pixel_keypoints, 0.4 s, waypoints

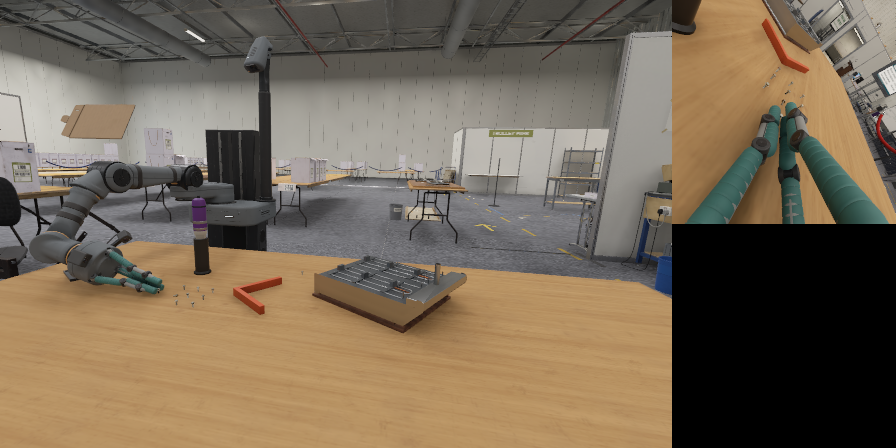R -436 149 772, 94 32 -13, 29 -93 -23, 10. Base. Camera 1086, 2 -98 -19

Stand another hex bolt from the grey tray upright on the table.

R278566500319597499321584501 B500501500
